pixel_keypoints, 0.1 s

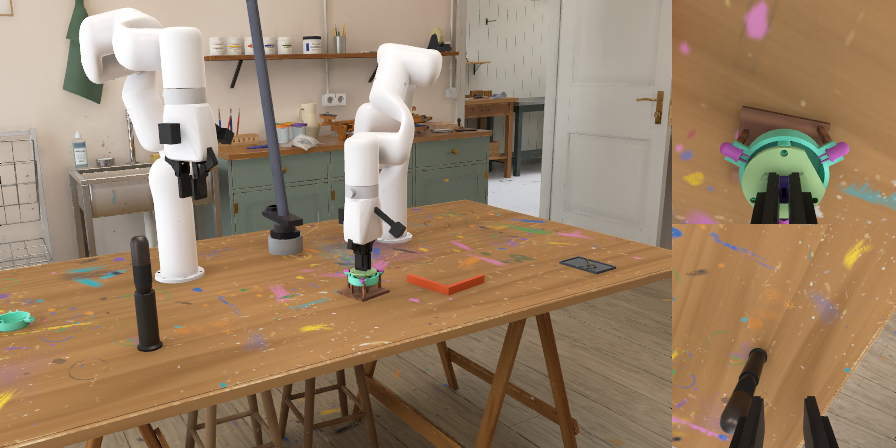R -268 -73 1197, 2 97 24, 82 12 -56, 28. L 62 82 1482, 2 97 24, -57 21 -79, 6. Camera 516, -3 -97 -24

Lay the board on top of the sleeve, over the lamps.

L525476500521554496531548504
